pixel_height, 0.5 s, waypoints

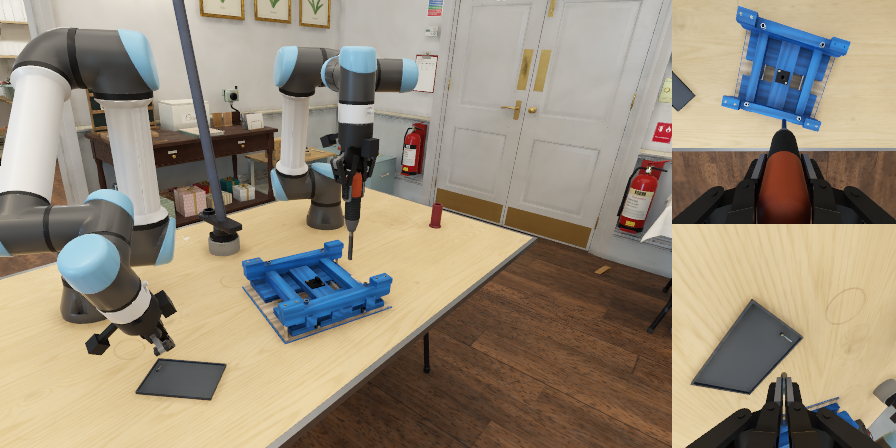R -315 535 668, 12 87 47, -60 -32 74, 2. L 51 286 907, 2 100 -1, 68 0 73, 36. Camera 624, 1 38 92, 100 -4 0

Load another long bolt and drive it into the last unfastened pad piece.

R180329097552573536499 L308185357500500501465
